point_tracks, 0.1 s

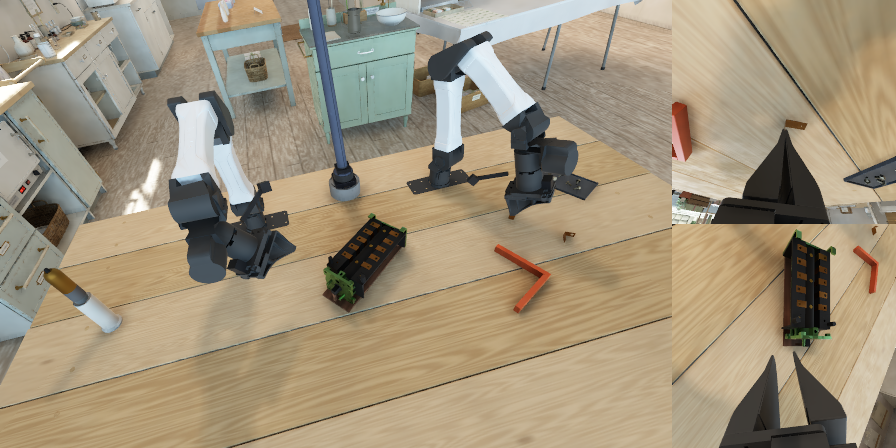R -107 52 715, 64 45 62, 74 -13 -66, 24. L 484 -33 887, 35 77 53, 57 -63 53, 0. Camera 682, -11 -70 -70
0: (242.4, 222.3, 0.640)
1: (280.7, 247.3, 0.730)
2: (293.2, 245.8, 0.701)
10: (508.3, 173.8, 0.823)
11: (512.3, 208.7, 0.892)
12: (510.2, 213.2, 0.881)

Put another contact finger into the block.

0: (242.3, 222.3, 0.640)
1: (280.2, 247.6, 0.730)
2: (293.5, 245.8, 0.700)
10: (508.2, 173.6, 0.823)
11: (512.2, 208.6, 0.892)
12: (510.1, 213.0, 0.881)
